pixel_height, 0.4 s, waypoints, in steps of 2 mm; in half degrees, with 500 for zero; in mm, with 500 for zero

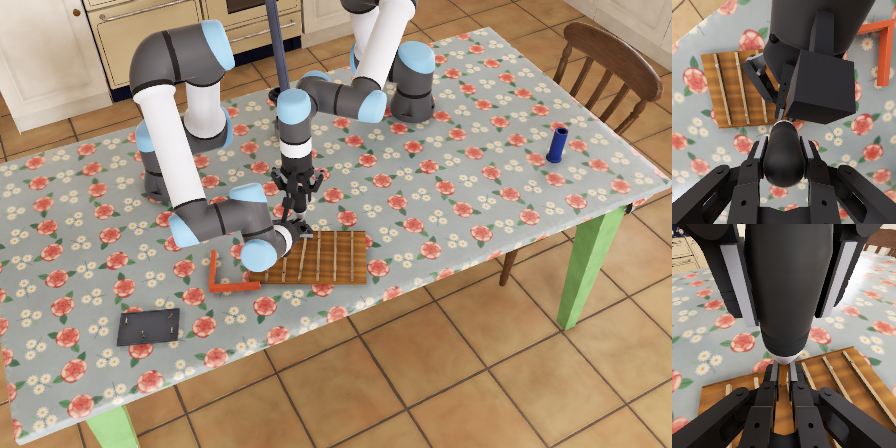R -119 1283 1190, 26 51 82, 95 -1 -30, 9. L -111 1196 1213, -1 100 -4, -100 -1 9, 35. Camera 2151, -1 73 68, 100 1 0

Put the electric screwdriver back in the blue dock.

R296223434500500500491 L298193478500500500490
